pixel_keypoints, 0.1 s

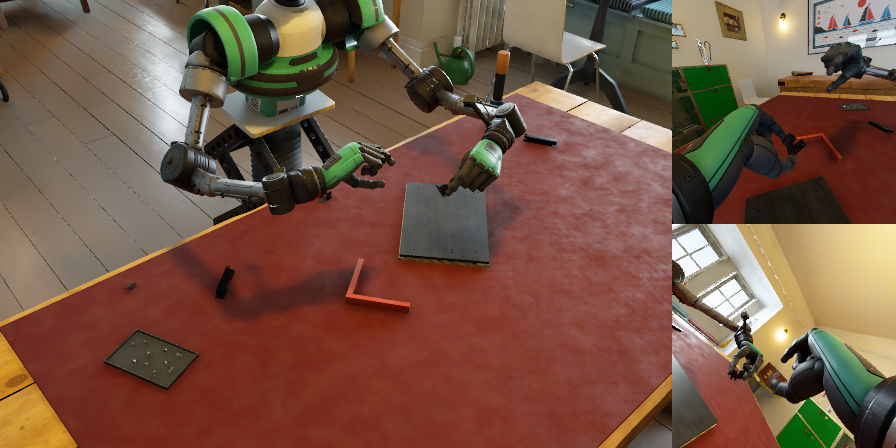R 95 -102 1367, 86 27 43, 39 -90 -20, 18, tips 16 24 124, 15 70 125, 6 44 74, -10 41 66, -22 39 59. L 243 -75 1471, -64 74 19, 8 -18 98, 15, tips 15 -25 124, 15 -66 125, 6 -45 64, -10 -43 57, -22 -41 52. Base. Camera 1720, 0 -82 -58

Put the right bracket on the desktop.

R489382490534436490545407487t500500500i500499500m500500500r500500500l500500500 L651384494618452497618456508t500492498i501507498m500500501r500500500l500500500 B500500500
